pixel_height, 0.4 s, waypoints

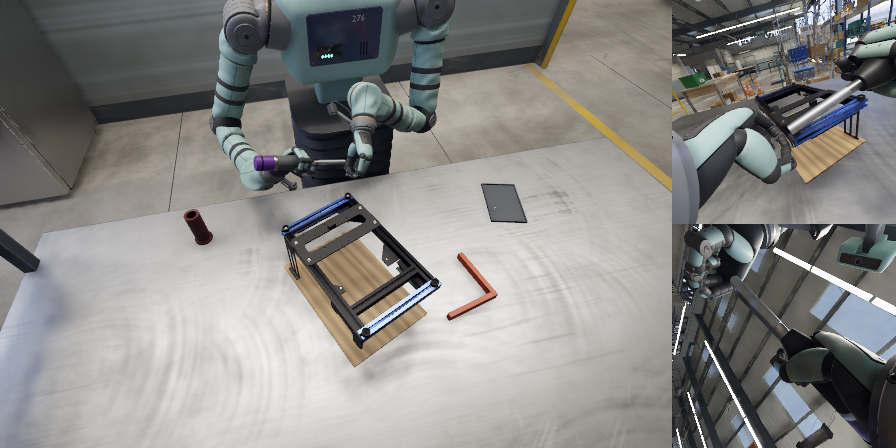R -77 504 560, 56 -11 -82, 37 -85 37, 0, tips 30 55 85, 16 29 61, 5 27 61. L 13 586 635, -43 82 -39, -44 18 88, 0, tips 15 -34 90, 16 -43 91, 6 -37 56. Base. Camera 744, -3 77 64, 100 4 0

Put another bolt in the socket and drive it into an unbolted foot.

R306186212518506508500t499503499i502509484m501512485 L349176158500501500500t500499499i500502499m500500500 B500501500
